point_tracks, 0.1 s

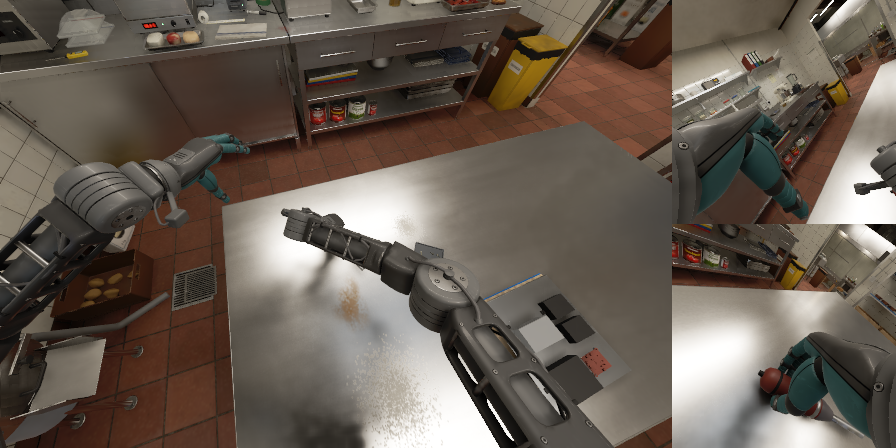R -21 36 783, 0 51 86, 77 -55 33, 30, tips 15 23 124, 24 68 125, 6 68 126, -10 43 56. L -225 -111 495, 19 9 98, -34 94 -2, 96, tips 15 12 123, 21 -106 124, 4 -106 125, -13 -107 122. Base. Head 3 59. Camera 1472, 0 -51 -86
0: (327.8, 214.6, 0.680)
1: (323.2, 237.4, 0.775)
2: (334.4, 229.3, 0.791)
3: (0.015, 0.023, 0.124)
4: (0.024, 0.068, 0.125)
5: (0.006, 0.068, 0.126)
6: (-0.010, 0.043, 0.056)
10: (187.9, 150.9, 0.378)
11: (224.1, 197.5, 0.494)
12: (242.3, 148.3, 0.496)
13: (0.015, 0.012, 0.123)
14: (0.021, -0.106, 0.124)
15: (0.004, -0.106, 0.125)
16: (-0.013, -0.107, 0.122)
base: (0.000, 0.000, 0.000)
head: (0.044, 1.031)

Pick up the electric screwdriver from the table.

0: (327.5, 214.8, 0.678)
1: (324.6, 236.4, 0.775)
2: (332.5, 230.6, 0.787)
3: (0.017, 0.035, 0.122)
4: (0.023, 0.063, 0.124)
5: (0.006, 0.061, 0.123)
6: (-0.010, 0.043, 0.055)
10: (187.8, 151.0, 0.378)
11: (224.1, 197.6, 0.494)
12: (242.2, 148.4, 0.496)
16: (-0.013, -0.107, 0.121)
